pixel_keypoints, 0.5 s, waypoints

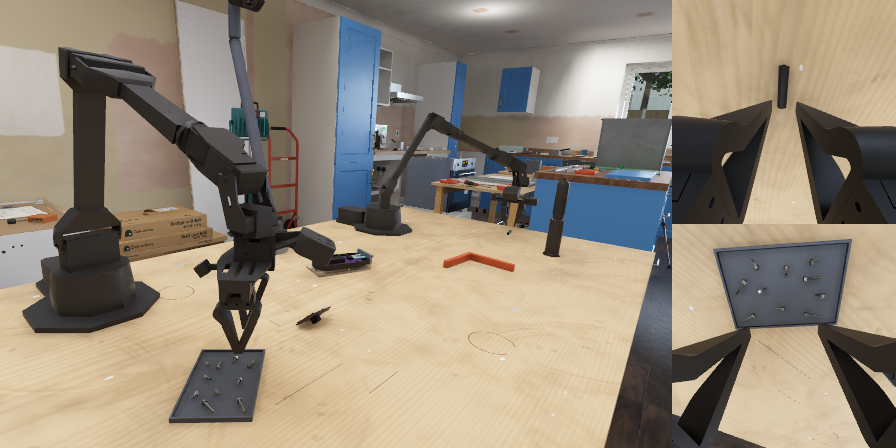R -120 143 511, -4 97 22, -8 -23 97, 62. L 634 -2 1410, -4 97 23, 83 17 -54, 22. Camera 337, 4 -97 -23

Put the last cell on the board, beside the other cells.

R408529500 L676457511676506513667504509
